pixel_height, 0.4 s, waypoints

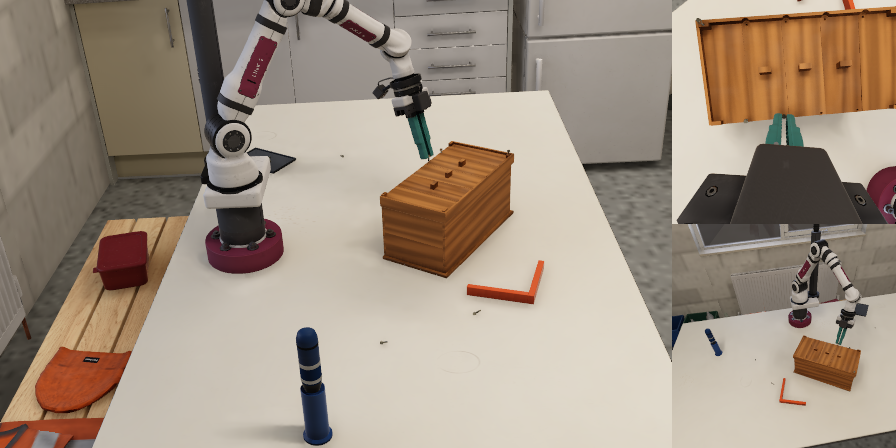R 139 804 1719, 22 95 -23, -72 0 -70, 6. Camera 975, -4 49 87, 100 8 0

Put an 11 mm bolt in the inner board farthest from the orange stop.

R424153166503500496494
